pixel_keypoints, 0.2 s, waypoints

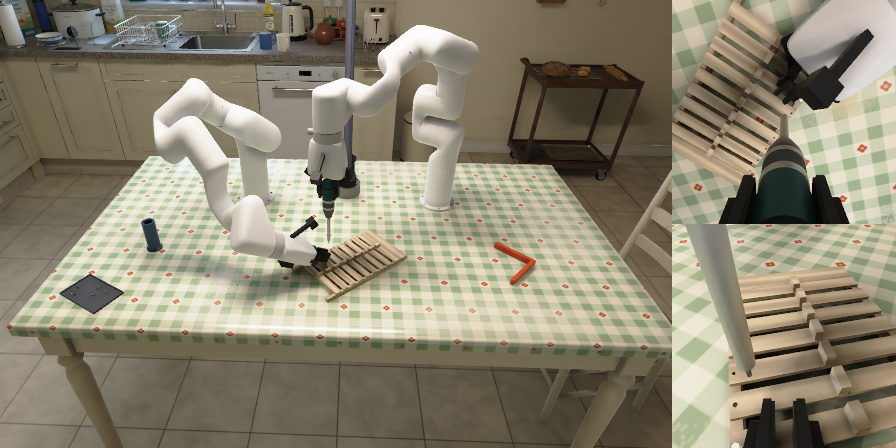R -45 90 1362, 77 20 60, 44 51 -74, 11. L -22 -96 1274, 0 83 56, -95 -17 25, 34. Camera 891, 1 -82 -57

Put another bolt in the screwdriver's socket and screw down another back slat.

R450534501482540501486549501 L489391511486448507493450514
